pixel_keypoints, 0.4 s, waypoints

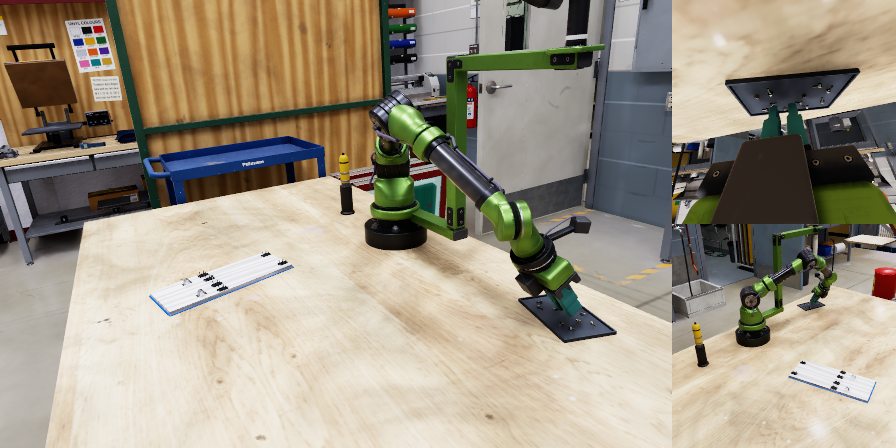R 411 142 816, 61 67 41, -29 -30 91, 13. Camera 473, -8 -94 -33

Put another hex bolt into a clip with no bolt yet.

R692589510746622507731609507
